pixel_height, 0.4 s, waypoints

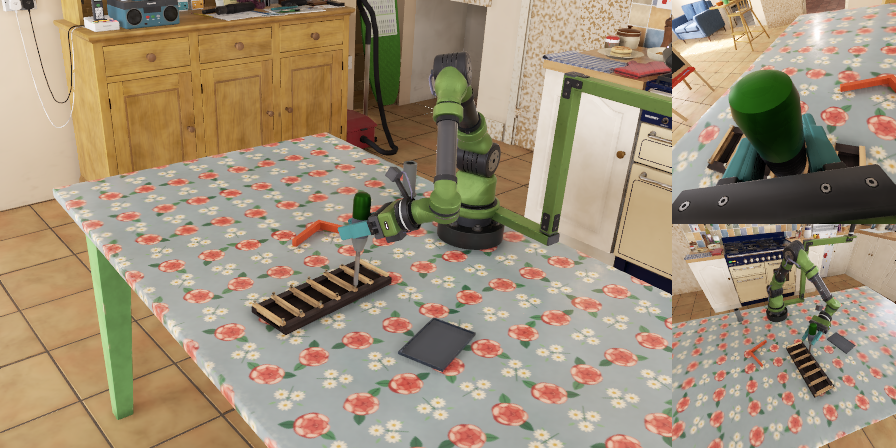R 42 655 1342, -83 42 36, 42 6 91, 42. Camera 814, 1 43 90, 100 -2 0

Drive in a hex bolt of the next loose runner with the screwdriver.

R349228158500500500490
